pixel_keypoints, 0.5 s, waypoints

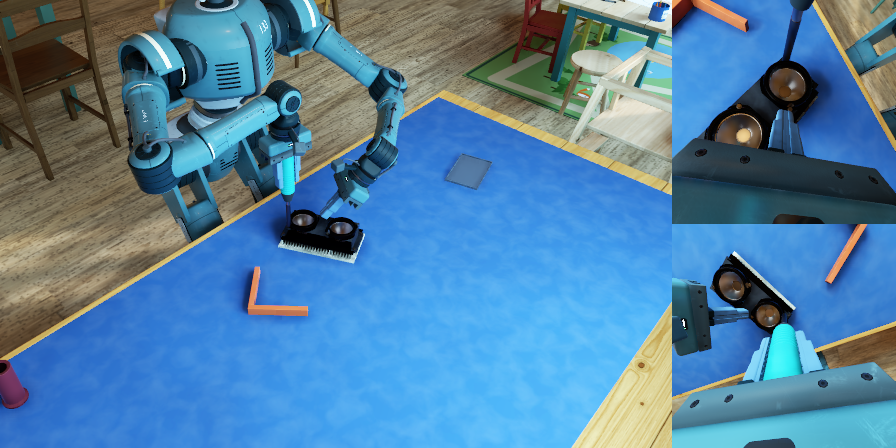R -112 -103 1441, -1 77 64, -79 39 -47, 33. L -25 -28 1551, -64 67 39, -23 -64 73, 0. Base. Camera 1056, 2 -76 -65

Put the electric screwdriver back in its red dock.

R448343482454410478447415489 L519434502488480502490488502 B500500500
